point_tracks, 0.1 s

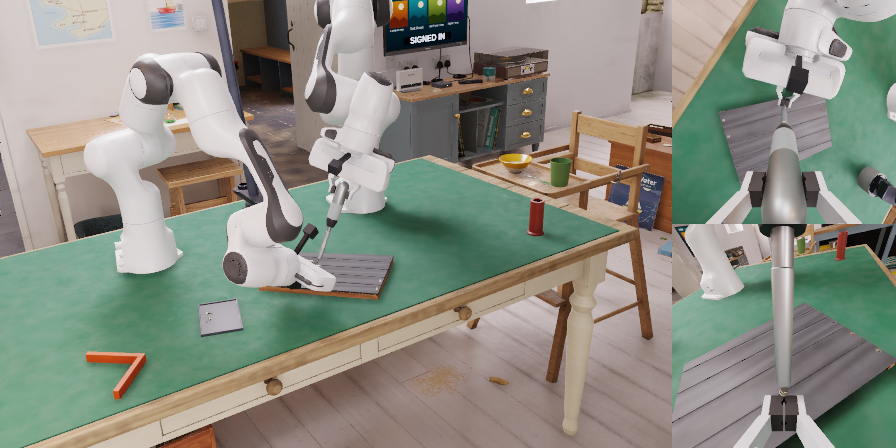R -55 105 1644, 57 4 82, 74 40 -54, 2. L 13 -79 1603, -31 92 25, -87 -38 31, 30. Camera 797, -5 -92 -38
0: (282.0, 266.0, 1.545)
1: (309.7, 263.5, 1.650)
2: (316.1, 267.3, 1.638)
10: (356.2, 142.9, 1.573)
11: (331.5, 186.5, 1.611)
12: (349.6, 194.0, 1.595)

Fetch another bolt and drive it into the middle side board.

0: (282.2, 266.0, 1.545)
1: (310.1, 263.5, 1.649)
2: (316.0, 267.0, 1.639)
10: (356.1, 142.5, 1.573)
11: (336.7, 188.3, 1.606)
12: (344.1, 191.3, 1.600)
